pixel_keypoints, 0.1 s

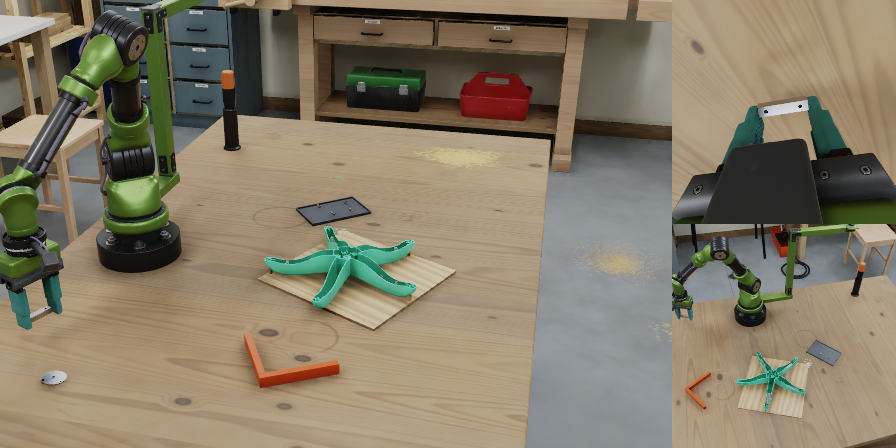R -509 153 1427, 2 91 42, 59 -35 72, 51. Camera 809, -1 -90 -44

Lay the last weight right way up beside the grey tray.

R207523486208631486236605486
